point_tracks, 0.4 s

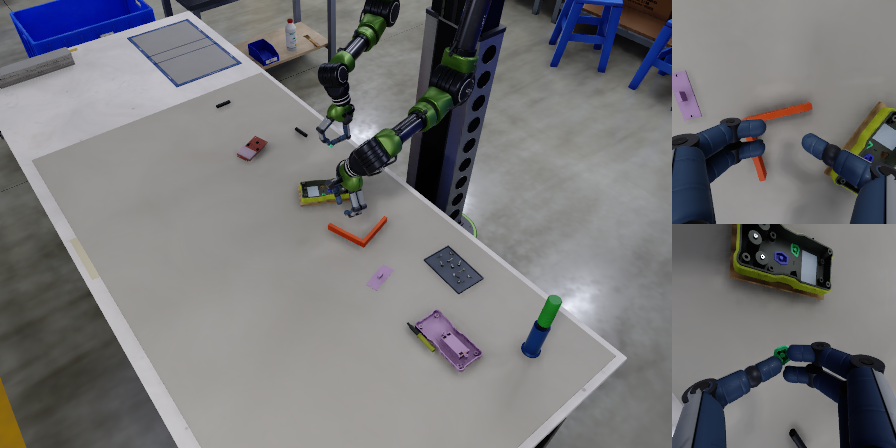R -22 -265 1841, -33 88 35, -85 -11 -52, 2, tips 0 -10 129, 12 12 130, -12 6 130. L 24 -43 1596, -12 77 62, -59 -56 58, 34, tips 0 26 130, 12 -25 130, -12 -25 131. Base. Camera 1995, 0 -69 -73
0: (340.3, 109.8, 1.799)
1: (331.2, 144.5, 1.847)
2: (325.6, 143.3, 1.835)
3: (0.000, -0.010, 0.129)
4: (0.012, 0.012, 0.130)
5: (-0.012, 0.006, 0.130)
10: (349.0, 173.9, 1.521)
11: (337.9, 203.0, 1.612)
12: (349.0, 213.3, 1.580)
13: (0.000, 0.026, 0.130)
14: (0.012, -0.025, 0.130)
15: (-0.012, -0.025, 0.131)
base: (0.000, 0.000, 0.000)

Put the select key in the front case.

0: (338.9, 113.5, 1.803)
1: (329.5, 148.7, 1.839)
2: (325.5, 147.9, 1.824)
3: (0.000, -0.008, 0.128)
4: (0.012, 0.008, 0.128)
10: (348.9, 173.9, 1.521)
11: (337.8, 203.0, 1.612)
12: (348.9, 213.2, 1.580)
15: (-0.012, -0.025, 0.130)
